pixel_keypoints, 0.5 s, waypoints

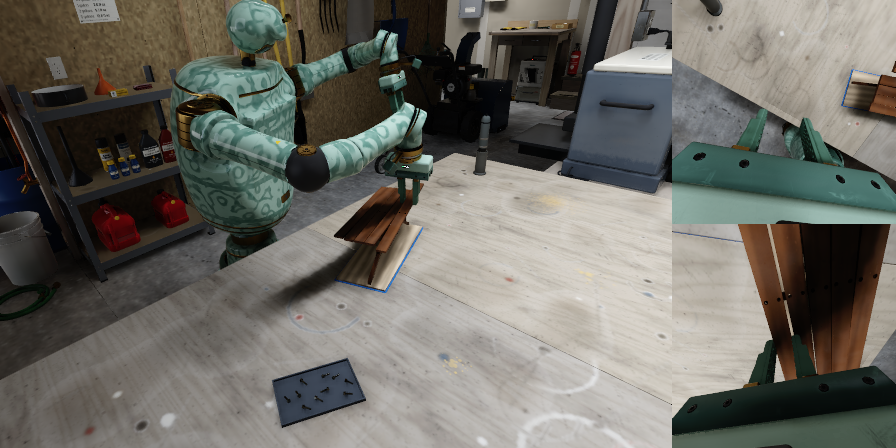R 192 -66 1039, 12 81 57, -89 -16 42, 23. L 208 -368 1300, 27 89 36, -47 45 -76, 46. Base. Camera 601, -6 -87 -48

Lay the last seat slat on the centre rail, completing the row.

R570402502578465504565462500 L554276500558336500565329500 B500500500
